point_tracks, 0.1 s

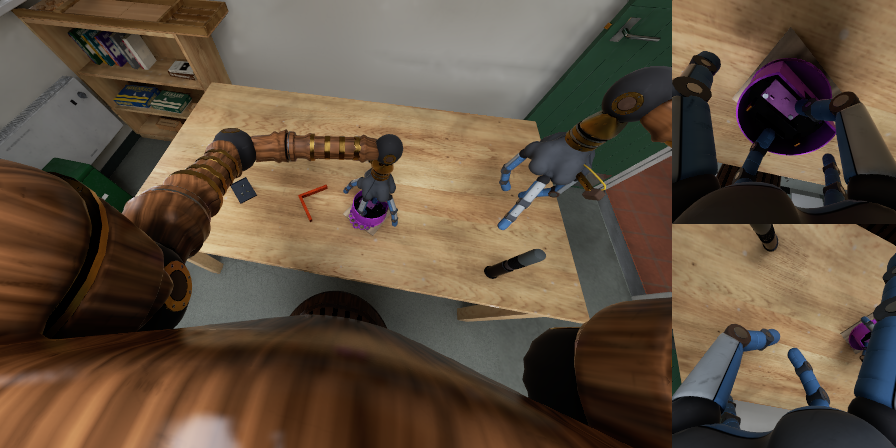R 508 -96 631, 0 42 91, -81 -54 25, 24, tips 0 -22 179, 146 0 157, 0 22 179, -146 0 157. L 131 -69 876, -6 50 87, 63 -66 42, 48, tips 0 35 178, 116 0 177, 1 -32 177, -116 0 177. Base. Camera 828, 0 -43 -90
0: (553.0, 160.1, 0.523)
1: (523.3, 193.0, 0.626)
2: (507.5, 185.1, 0.637)
3: (0.000, -0.022, 0.179)
4: (0.146, 0.000, 0.157)
5: (0.000, 0.022, 0.179)
6: (-0.146, 0.000, 0.157)
10: (375.0, 185.6, 0.772)
11: (373.4, 199.9, 0.890)
12: (363.6, 210.8, 0.862)
13: (0.000, 0.035, 0.178)
14: (0.116, 0.000, 0.177)
15: (0.001, -0.032, 0.177)
16: (-0.116, 0.000, 0.177)
base: (0.000, 0.000, 0.000)

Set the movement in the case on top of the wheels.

0: (553.2, 160.2, 0.523)
1: (523.7, 193.2, 0.625)
2: (507.7, 185.3, 0.637)
6: (-0.145, 0.000, 0.157)
10: (374.3, 186.3, 0.774)
11: (371.7, 201.2, 0.890)
12: (364.1, 209.8, 0.869)
13: (0.000, 0.018, 0.169)
15: (0.000, -0.007, 0.164)
